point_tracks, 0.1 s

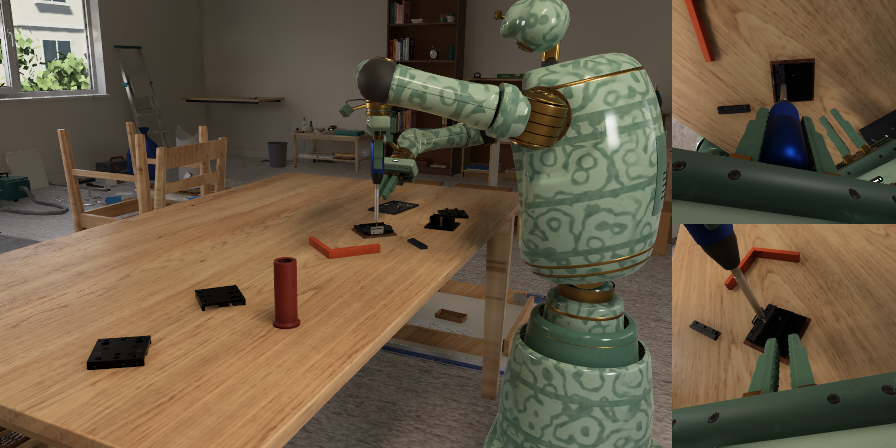R 125 -82 1674, -45 74 -50, -83 -13 55, 12. L 104 -155 1561, -1 97 24, -4 -24 97, 34. Base. Camera 427, 0 -97 -25
0: (398.5, 162.7, 1.735)
1: (386.1, 193.6, 1.665)
2: (375.9, 192.4, 1.683)
10: (377.1, 114.3, 1.532)
11: (374.9, 160.6, 1.588)
12: (377.2, 163.7, 1.535)
base: (0.000, 0.000, 0.000)

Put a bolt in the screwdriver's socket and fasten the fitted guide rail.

0: (398.5, 162.7, 1.735)
1: (386.1, 193.7, 1.665)
2: (375.9, 192.5, 1.683)
10: (377.2, 114.1, 1.531)
11: (375.6, 161.4, 1.570)
12: (376.5, 162.6, 1.550)
